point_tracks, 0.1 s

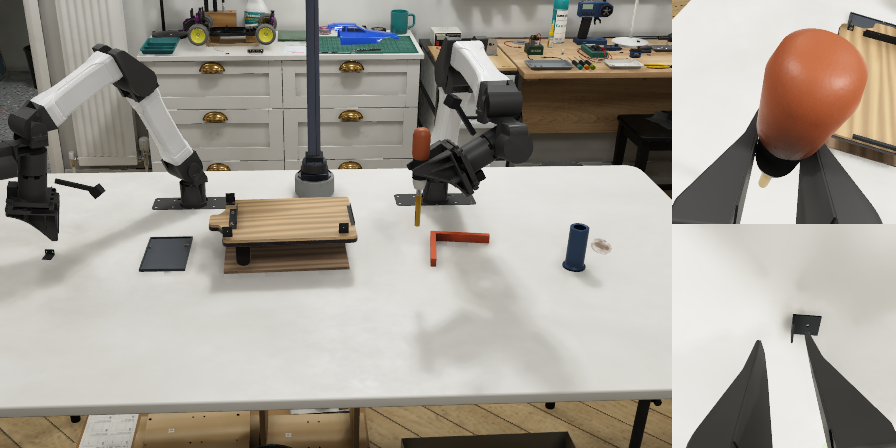R -605 19 1726, -16 87 46, 22 49 -84, 29. L 152 -109 1532, -86 51 -3, -25 -37 90, 29. Camera 835, 0 -90 -44
0: (54.1, 181.8, 1.670)
1: (55.0, 226.1, 1.746)
2: (53.3, 237.3, 1.705)
10: (468.1, 134.2, 1.535)
11: (410.3, 162.4, 1.554)
12: (419.0, 170.1, 1.510)

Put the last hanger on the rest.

0: (57.4, 185.9, 1.675)
1: (57.2, 230.0, 1.750)
2: (52.4, 240.2, 1.711)
10: (489.7, 134.0, 1.537)
11: (434.3, 165.3, 1.541)
12: (444.0, 171.5, 1.508)
